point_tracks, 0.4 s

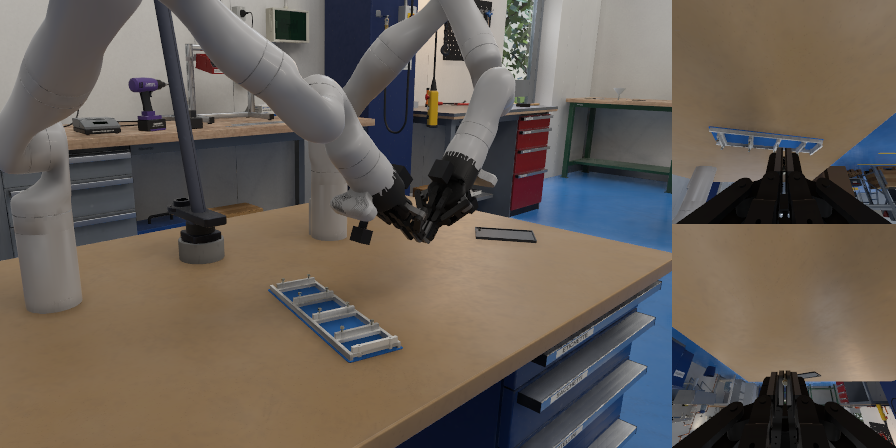R 135 10 1001, 51 57 65, -67 -20 71, 14. L 172 10 1038, -46 87 -19, 67 20 -71, 2. Camera 408, 1 -96 -26
0: (379.4, 187.8, 0.923)
1: (417.7, 230.5, 0.989)
2: (403.1, 226.5, 1.013)
10: (455.0, 173.4, 1.061)
11: (432.5, 229.5, 1.030)
12: (423.1, 227.1, 1.046)

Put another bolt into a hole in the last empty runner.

0: (379.1, 188.2, 0.925)
1: (417.4, 230.8, 0.991)
2: (402.9, 226.8, 1.015)
10: (454.9, 173.4, 1.061)
11: (432.2, 229.5, 1.031)
12: (423.2, 227.1, 1.046)
